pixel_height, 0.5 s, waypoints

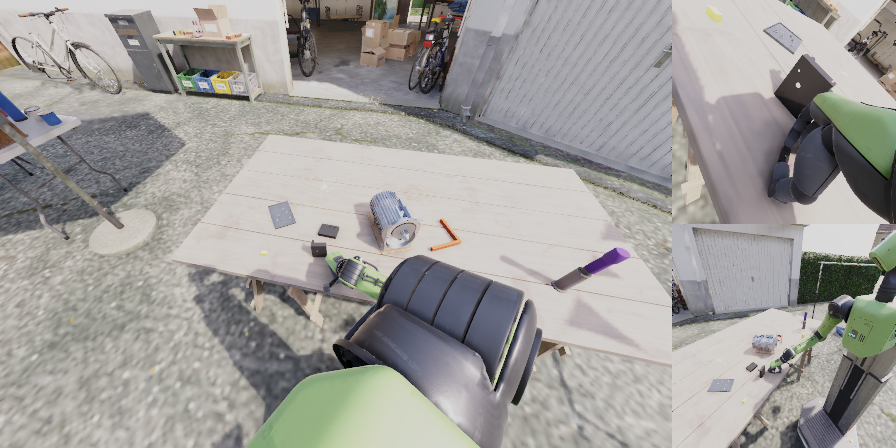R -10 758 400, -2 100 5, -39 -6 92, 11, tips 17 28 106, 18 64 108, 7 43 74, -10 40 66. Base. Head -48 50. Camera 754, 0 76 64, 100 0 0

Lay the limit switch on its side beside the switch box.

R332272000500500500489t500505498i501492497m500500497r500500497 B500500500 E500500
